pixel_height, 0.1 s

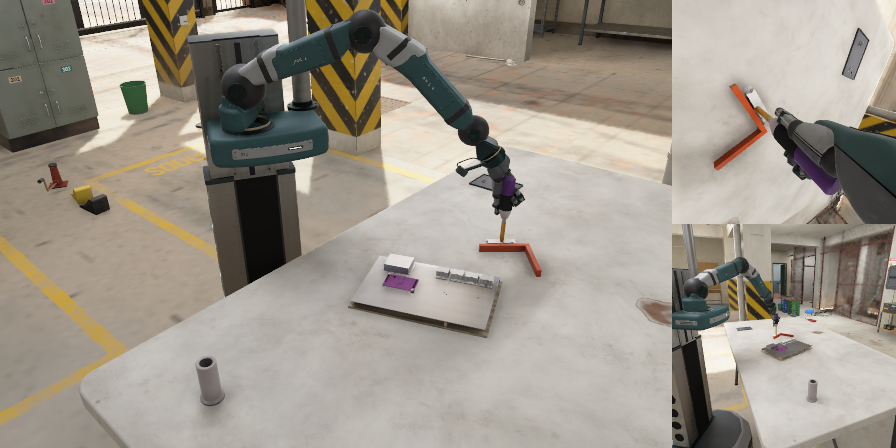R 450 671 1288, 50 54 -68, 33 60 73, 0, tips 71 93 78, 22 50 86, 5 41 73. Base. Camera 815, -2 48 88, 100 4 0

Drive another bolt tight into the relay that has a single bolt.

R525207143500500500500t494502502i500498495m500501493 B500500500
